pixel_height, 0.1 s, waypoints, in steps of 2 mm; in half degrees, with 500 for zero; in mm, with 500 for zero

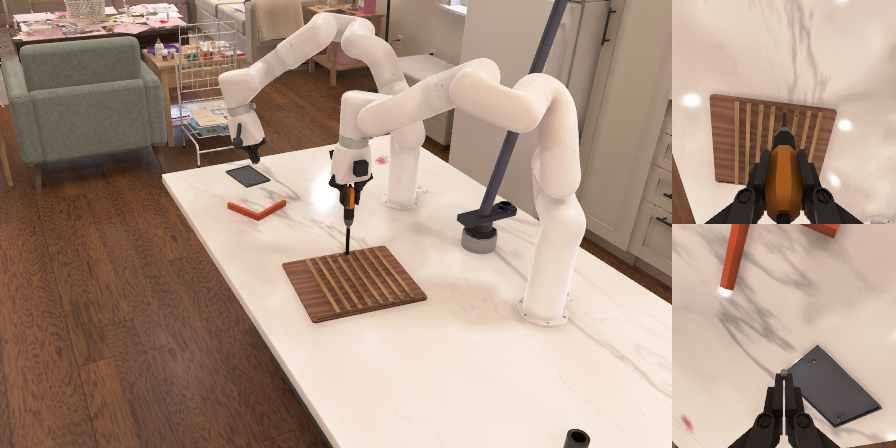R -248 866 1990, 26 96 -7, -94 27 19, 2. L 56 782 1548, -3 100 1, 89 2 46, 27. Camera 1740, 1 49 87, 100 -2 0

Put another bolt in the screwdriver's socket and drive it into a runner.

R263161438476489496498 L350197475500500499475
